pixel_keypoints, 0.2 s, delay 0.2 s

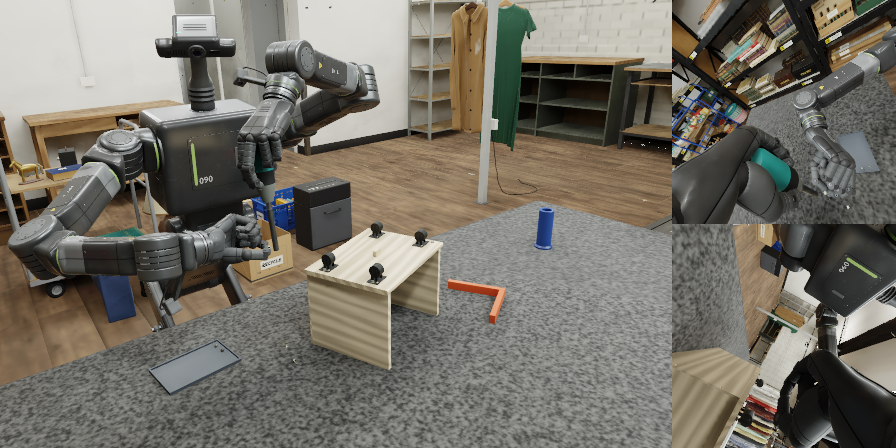R -119 48 978, 97 10 24, -19 -36 91, 0, tips 18 39 107, 19 51 108, 6 45 63, -10 43 56, -22 42 51. L -132 -79 917, 5 94 33, 44 -31 84, 28, tips 15 -21 124, 24 -62 126, 7 -66 125, -10 -43 56, -22 -42 51. Base. Camera 600, -4 -93 -35

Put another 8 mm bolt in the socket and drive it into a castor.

R371528501t502515491i504486490m500499500r500500500l500500500 L418325498430425492418432507t501474493i499508497m499515493r500500500l501500500 B500500500
